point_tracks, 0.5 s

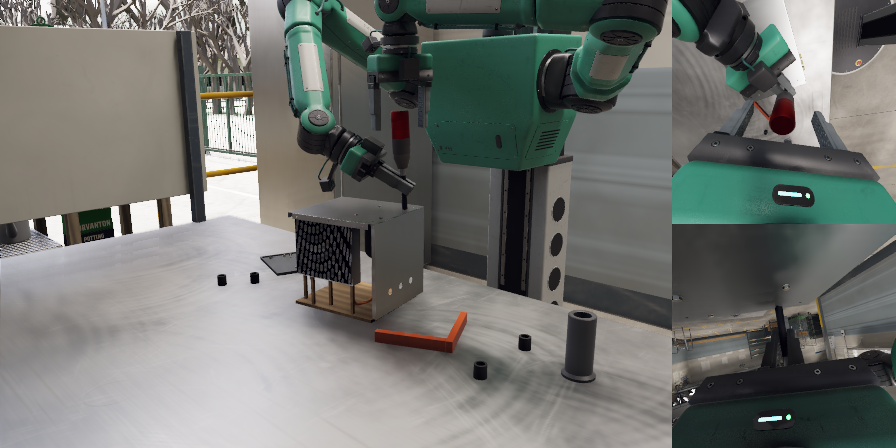R 134 -71 1144, 83 53 -16, 35 -27 90, 10. L 118 -188 1117, 3 97 25, 92 -12 36, 86. Camera 438, -3 -97 -24
0: (352.7, 153.1, 1.163)
1: (403.7, 187.4, 1.130)
2: (407.5, 184.0, 1.157)
10: (398.9, 54.0, 1.088)
11: (423.9, 119.7, 1.136)
12: (373.1, 122.9, 1.098)

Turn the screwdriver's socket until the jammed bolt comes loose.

0: (350.9, 153.2, 1.151)
1: (404.3, 186.8, 1.134)
2: (405.6, 184.5, 1.153)
10: (398.6, 54.2, 1.088)
11: (423.7, 119.9, 1.137)
12: (372.8, 123.1, 1.098)
